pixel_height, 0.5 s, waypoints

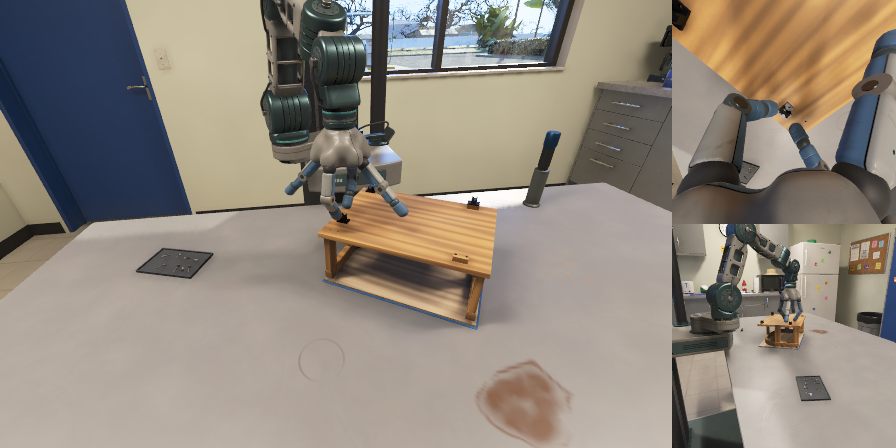R 1 281 550, 0 100 0, -44 0 -90, 28, tips 0 -23 157, 124 0 138, 0 23 158, -124 0 138. Base. Camera 448, -2 51 86, 100 4 0

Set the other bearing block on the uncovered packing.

R342212152500500500501t500499500i500500500m500501500r500500500 B500500500
